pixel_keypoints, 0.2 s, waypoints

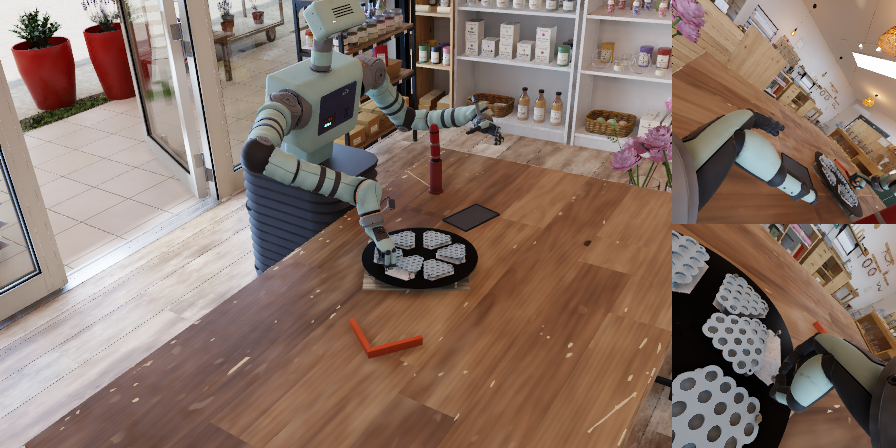R 132 113 1790, 5 86 51, 38 45 -80, 0, tips 15 31 91, 16 45 92, 5 37 55. L 474 -283 2221, -59 45 -67, -81 -32 50, 81, tips 13 10 103, 18 -88 105, 4 -90 106. Base. Camera 1007, -7 -87 -48

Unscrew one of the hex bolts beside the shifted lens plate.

R548504500546560500552566501t500503498i501496498m500500500 L661349500631362500659374500t500499500i500499500m500500500 B500500500
